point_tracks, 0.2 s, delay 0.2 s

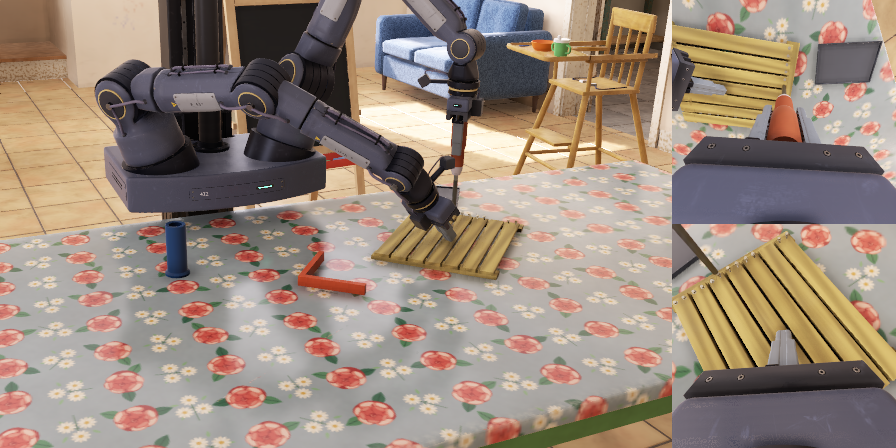R 240 22 1796, 49 58 65, 63 29 -73, 0. L 273 -171 1893, -2 93 37, 31 -34 89, 34. Base. Camera 1446, 2 -93 -36
0: (424.2, 199.6, 1.718)
1: (444.8, 231.9, 1.803)
2: (451.6, 234.7, 1.789)
10: (461.8, 93.1, 1.849)
11: (459.8, 143.1, 1.917)
12: (455.3, 149.4, 1.869)
base: (0.000, 0.000, 0.000)

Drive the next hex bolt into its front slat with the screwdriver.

0: (424.0, 201.6, 1.720)
1: (444.3, 234.0, 1.806)
2: (451.1, 236.9, 1.791)
10: (461.7, 93.1, 1.849)
11: (458.3, 145.1, 1.902)
12: (456.7, 147.4, 1.884)
